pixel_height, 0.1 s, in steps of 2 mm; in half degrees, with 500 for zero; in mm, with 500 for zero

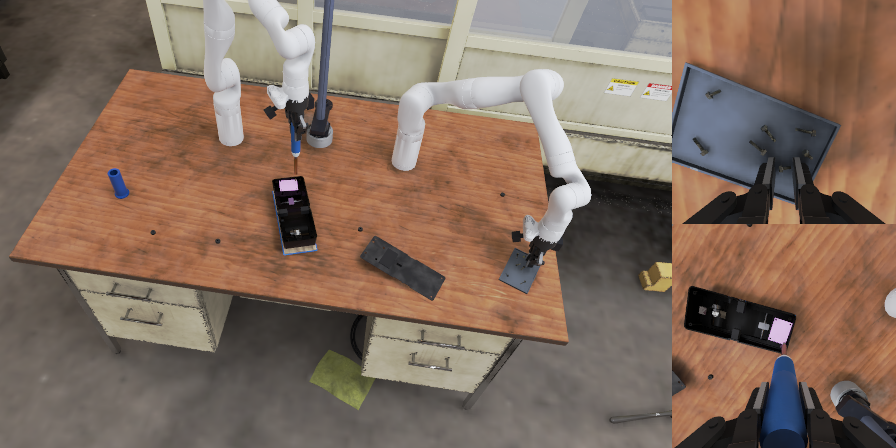R -64 1102 1224, 0 100 1, -45 -1 89, 30. L 705 1362 950, 0 100 0, 18 0 98, 17. Camera 2151, 4 79 62, 100 -5 0

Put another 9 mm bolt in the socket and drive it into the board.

R295129525500500500490 L531258395500500500500
